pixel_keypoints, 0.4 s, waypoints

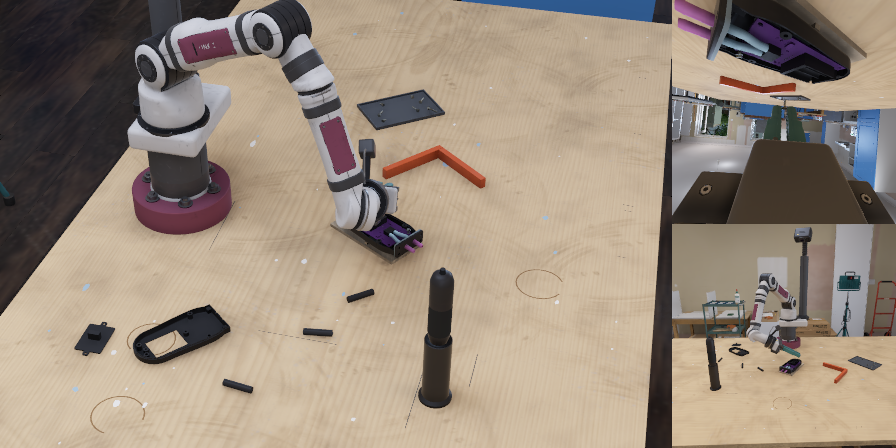R 79 -60 1866, 20 -16 97, -98 -11 19, 6. Camera 1160, -1 -80 -60

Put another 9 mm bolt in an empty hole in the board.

R505507486553491474542485477
